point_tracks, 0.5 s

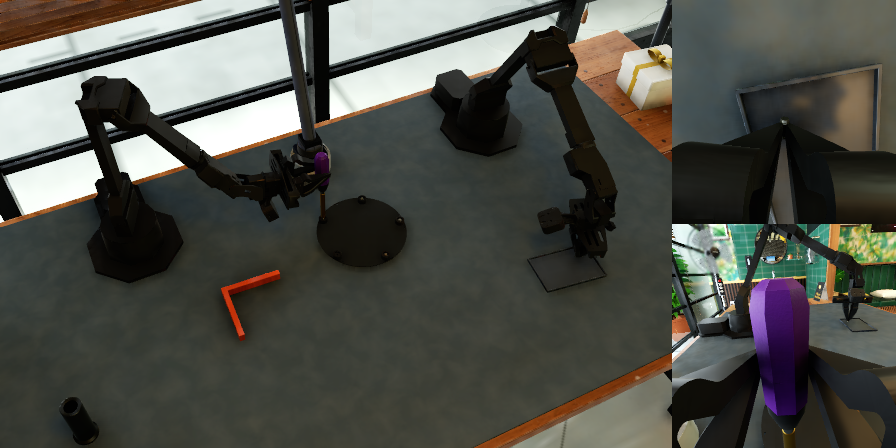R -28 -114 1605, 94 -16 30, 32 71 -62, 30. L 547 66 1652, 0 65 76, 7 76 -65, 2. Camera 1310, 0 -65 -76
0: (269.4, 178.9, 1.569)
1: (318.6, 163.5, 1.620)
2: (325.7, 178.6, 1.590)
10: (590.5, 217.4, 1.561)
11: (578.1, 256.1, 1.645)
12: (575.4, 248.6, 1.659)

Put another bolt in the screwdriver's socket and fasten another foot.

0: (270.0, 179.6, 1.571)
1: (319.7, 165.1, 1.619)
2: (325.4, 177.1, 1.595)
10: (590.5, 217.4, 1.561)
11: (577.9, 255.8, 1.646)
12: (575.4, 248.9, 1.659)
